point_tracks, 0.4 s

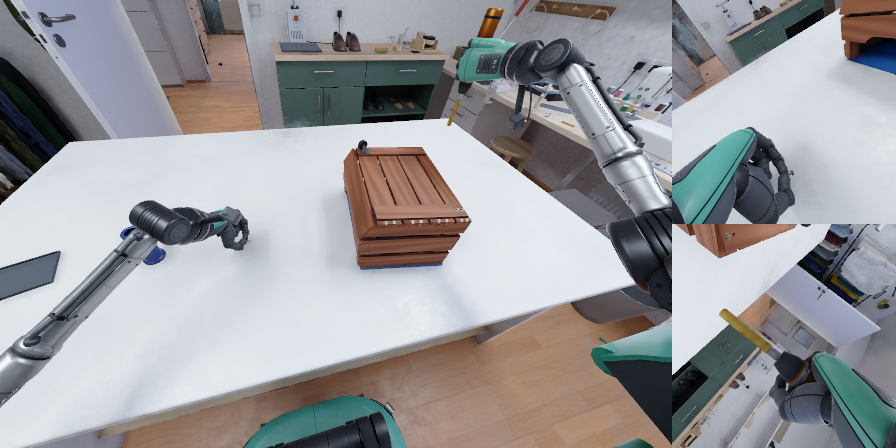R 332 -397 564, 24 -62 74, -97 -10 23, 0, tips 34 64 102, 20 39 66, 5 38 66, -9 34 62, -22 32 59. L -229 46 565, 19 65 73, 3 74 -67, 0, tips 18 -40 106, 19 -52 108, 6 -45 64, -10 -42 57, -22 -41 52. Base. Head -14 37. Camera 1243, 4 -67 -74
0: (477.9, 71.1, 0.475)
1: (471.3, 65.2, 0.562)
2: (462.5, 65.7, 0.567)
3: (0.034, 0.064, 0.102)
4: (0.020, 0.039, 0.066)
5: (0.005, 0.038, 0.066)
6: (-0.009, 0.034, 0.062)
7: (-0.022, 0.032, 0.059)
10: (217.0, 207.6, 0.477)
11: (243.3, 244.4, 0.558)
12: (245.2, 238.1, 0.572)
13: (0.018, -0.040, 0.106)
14: (0.019, -0.052, 0.108)
15: (0.006, -0.045, 0.064)
16: (-0.010, -0.042, 0.057)
17: (-0.022, -0.041, 0.052)
base: (0.000, 0.000, 0.000)
head: (-0.240, 0.652)

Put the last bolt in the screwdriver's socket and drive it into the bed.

0: (449.3, 79.0, 0.450)
1: (442.8, 71.5, 0.539)
2: (434.0, 72.1, 0.542)
3: (0.034, 0.065, 0.102)
4: (0.021, 0.047, 0.057)
5: (0.005, 0.047, 0.059)
6: (-0.011, 0.044, 0.054)
7: (-0.022, 0.041, 0.047)
10: (201.2, 203.3, 0.457)
11: (240.3, 237.9, 0.539)
12: (241.8, 231.4, 0.551)
13: (0.018, -0.042, 0.105)
14: (0.020, -0.048, 0.106)
16: (-0.010, -0.041, 0.058)
17: (-0.021, -0.041, 0.052)
